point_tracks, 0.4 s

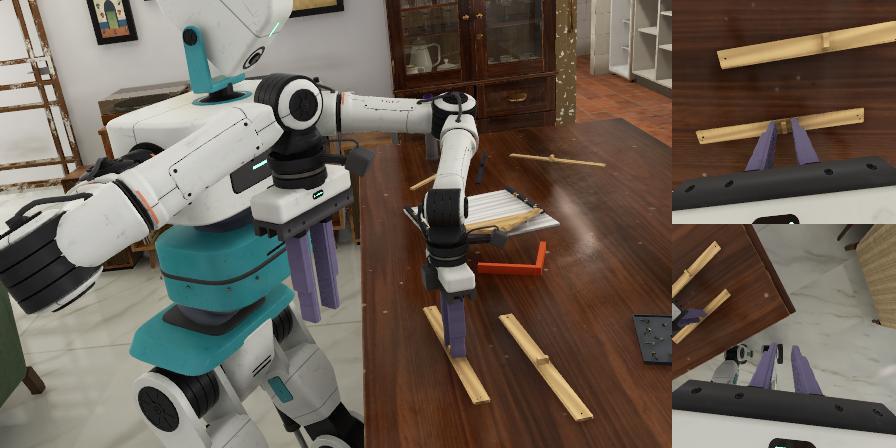R -20 102 818, 13 92 37, -62 37 -69, 27. L 208 211 1138, 13 92 37, 13 36 -92, 27. Base. Camera 663, -13 -92 -37
0: (305.4, 215.9, 0.773)
1: (330.8, 295.4, 0.834)
2: (307.1, 312.3, 0.802)
10: (449.5, 282.7, 1.093)
11: (457.8, 350.4, 1.117)
12: (449.7, 336.2, 1.160)
base: (0.000, 0.000, 0.000)

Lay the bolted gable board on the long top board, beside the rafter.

0: (305.3, 216.1, 0.773)
1: (330.8, 295.6, 0.834)
2: (307.1, 312.5, 0.801)
10: (449.5, 282.7, 1.093)
11: (455.4, 346.1, 1.129)
12: (452.0, 340.1, 1.148)
